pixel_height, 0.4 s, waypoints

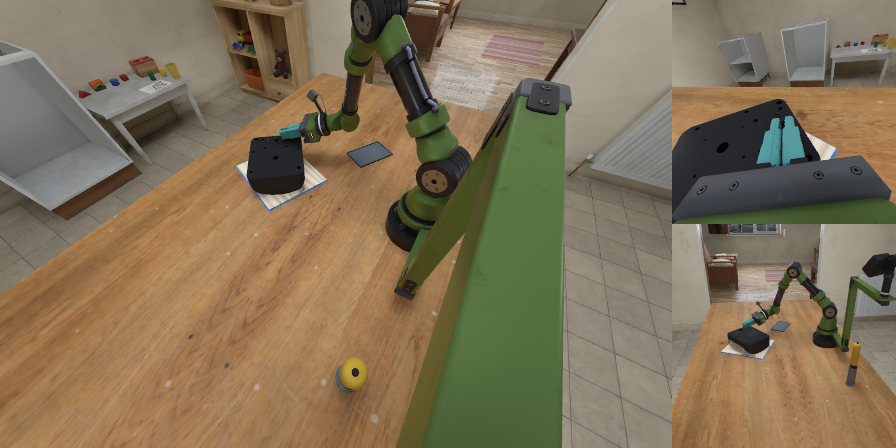R -172 429 687, -95 28 11, 12 0 99, 6. Camera 537, 0 81 59, 100 0 0

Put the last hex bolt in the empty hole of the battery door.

R284133105500500500494
